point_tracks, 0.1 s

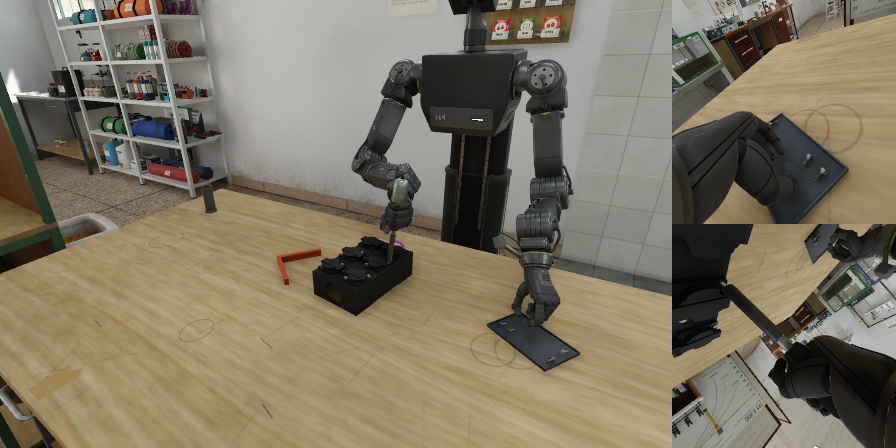R 99 0 897, -78 30 -54, 61 53 -59, 0, tips 30 53 86, 16 30 59, 5 25 61, -7 23 59, -18 23 58. L 388 203 831, -29 89 35, -19 -41 89, 4, tips 14 -27 91, 15 -52 92, 5 -36 62, -8 -34 55, -18 -33 50. Base. Camera 577, -5 -91 -42
0: (414.8, 207.9, 0.962)
1: (376.0, 220.5, 0.903)
2: (382.0, 225.2, 0.891)
3: (0.030, 0.053, 0.086)
4: (0.016, 0.030, 0.059)
5: (0.005, 0.025, 0.061)
6: (-0.007, 0.023, 0.059)
7: (-0.018, 0.023, 0.058)
10: (547.5, 271.3, 0.789)
11: (517.0, 316.5, 0.842)
12: (524.0, 323.7, 0.820)
13: (0.014, -0.027, 0.091)
14: (0.015, -0.052, 0.092)
15: (0.005, -0.036, 0.062)
16: (-0.008, -0.034, 0.055)
17: (-0.018, -0.033, 0.050)
base: (0.000, 0.000, 0.000)

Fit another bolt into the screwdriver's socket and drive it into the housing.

0: (409.3, 205.3, 0.959)
1: (370.5, 222.1, 0.903)
2: (376.7, 226.2, 0.891)
3: (0.029, 0.055, 0.085)
4: (0.016, 0.038, 0.048)
5: (0.004, 0.038, 0.045)
6: (-0.009, 0.038, 0.046)
7: (-0.019, 0.034, 0.036)
10: (547.6, 271.4, 0.789)
11: (517.0, 316.6, 0.841)
12: (524.0, 323.8, 0.820)
13: (0.014, -0.028, 0.091)
15: (0.005, -0.037, 0.061)
17: (-0.017, -0.033, 0.049)
